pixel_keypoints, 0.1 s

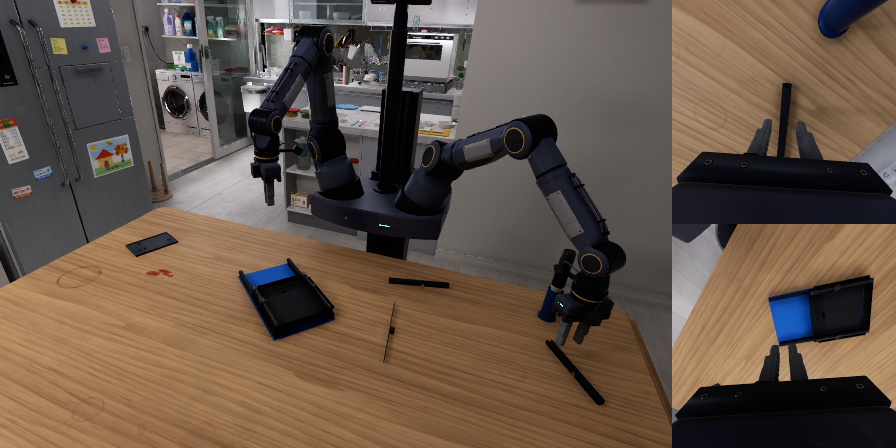R -193 -69 1135, -3 89 46, 39 43 -82, 13. L 556 273 932, -3 89 46, 99 -4 13, 35. Base. Camera 723, 3 -89 -46

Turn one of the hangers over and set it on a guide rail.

R431403500432460500435466500 L747612500 B500500500
